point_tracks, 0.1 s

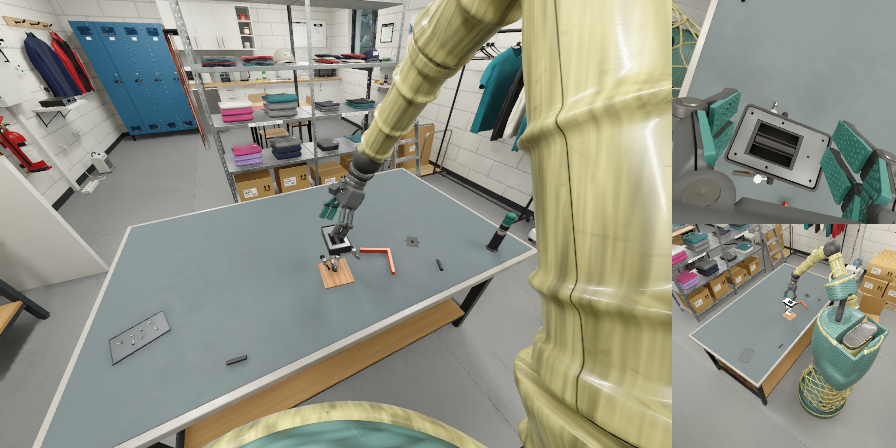R -12 3 719, -44 80 41, -38 -58 73, 90. Base. Head -9 38. Camera 711, 0 -79 -62
0: (348.4, 191.9, 0.670)
1: (337.8, 234.5, 0.679)
2: (325.2, 214.6, 0.759)
base: (0.000, 0.000, 0.000)
head: (-0.156, 0.665)

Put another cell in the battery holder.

0: (341.1, 190.2, 0.662)
1: (336.3, 234.4, 0.669)
2: (317.4, 216.2, 0.740)
